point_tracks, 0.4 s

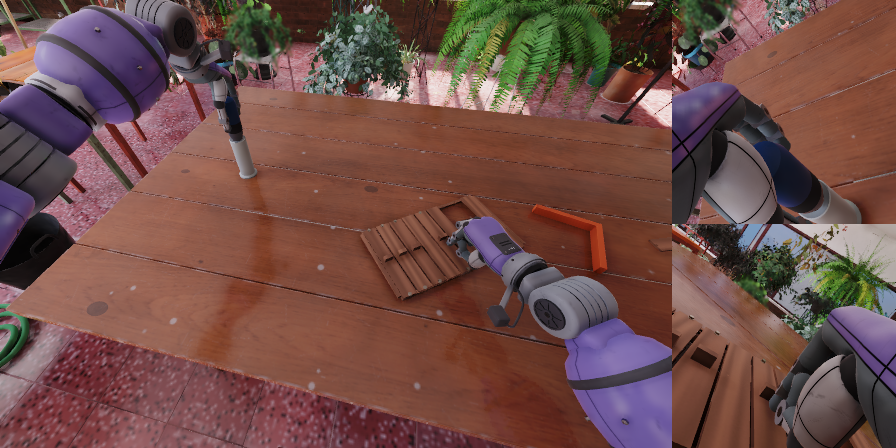R 243 39 551, -15 14 98, -24 -97 10, 0, tips 21 44 81, 17 48 125, 7 44 75, -10 40 66. L -243 -247 613, 3 67 74, 5 74 -67, 61, tips 14 -7 124, 21 -83 125, 4 -84 125, -12 -84 122. Base. Head 13 50. Camera 475, 0 -64 -77
0: (494.6, 236.9, 0.434)
1: (453.1, 246.5, 0.550)
2: (450.4, 237.1, 0.552)
3: (0.021, 0.044, 0.081)
4: (0.017, 0.048, 0.125)
5: (0.007, 0.044, 0.075)
6: (-0.010, 0.040, 0.066)
10: (210.2, 57.7, 0.523)
11: (226.0, 125.1, 0.585)
12: (233.7, 108.5, 0.640)
13: (0.014, -0.007, 0.124)
14: (0.021, -0.083, 0.125)
15: (0.004, -0.084, 0.125)
16: (-0.012, -0.084, 0.122)
base: (0.000, 0.000, 0.000)
head: (0.225, 0.874)

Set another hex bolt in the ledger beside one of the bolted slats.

0: (494.8, 237.0, 0.434)
1: (453.3, 246.6, 0.550)
2: (450.6, 237.2, 0.552)
4: (0.017, 0.047, 0.125)
5: (0.007, 0.044, 0.074)
10: (196.0, 15.1, 0.472)
11: (215.1, 93.7, 0.535)
12: (224.2, 79.0, 0.588)
13: (0.014, -0.010, 0.124)
head: (0.223, 0.874)
